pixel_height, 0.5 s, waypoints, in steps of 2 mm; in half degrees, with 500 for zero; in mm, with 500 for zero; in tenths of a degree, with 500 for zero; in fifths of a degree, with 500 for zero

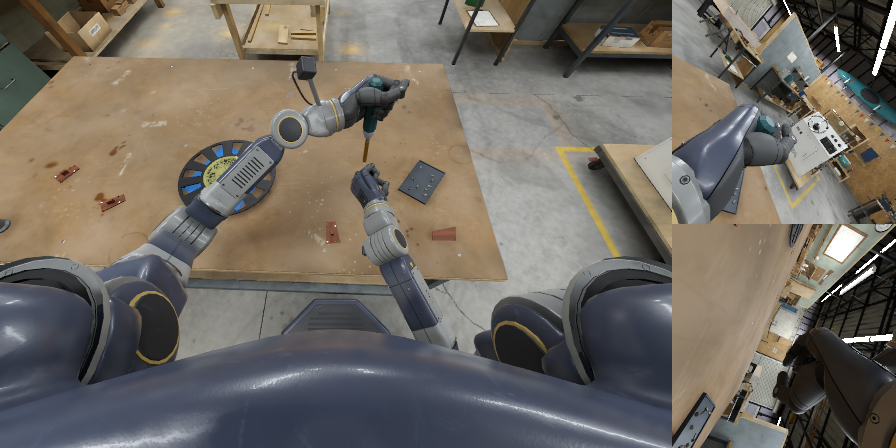R 113 488 385, 53 28 80, -83 -5 56, 1, tips 18 35 106, 18 59 107, 6 43 74, -10 40 66, -21 39 59. L 140 280 400, 97 2 -26, -26 6 -96, 0, tips 34 -65 102, 20 -41 66, 5 -39 66, -9 -33 62, -22 -32 60. Base. Head 0 64. Camera 1352, 0 90 44, 100 0 0

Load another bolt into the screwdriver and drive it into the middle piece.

R396168427480536545499t499500500i500499501m500500499r500500499l500500500 L351096528500477501500t500497499i500495488m500495488r499491493l500492491 B500500500 E499500
